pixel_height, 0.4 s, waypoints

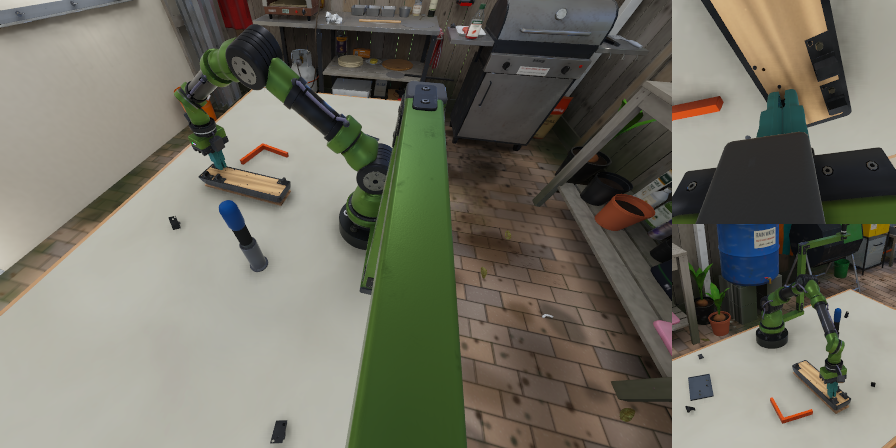R -395 474 635, -6 100 4, -53 0 -85, 5. Camera 540, 0 78 62, 100 0 0

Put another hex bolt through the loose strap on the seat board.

R220163066500500500495
